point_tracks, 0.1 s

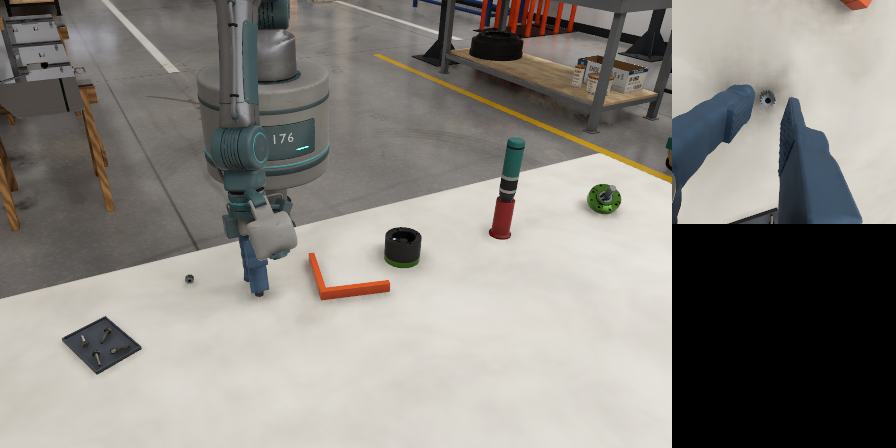R -140 108 1010, 8 95 31, 36 26 -90, 30. Base. Camera 635, 1 -87 -50
0: (249.2, 219.9, 0.974)
1: (254.5, 278.2, 1.033)
2: (261.0, 288.0, 0.988)
base: (0.000, 0.000, 0.000)

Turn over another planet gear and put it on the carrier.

0: (248.9, 221.4, 0.974)
1: (254.1, 279.7, 1.033)
2: (260.6, 289.6, 0.989)
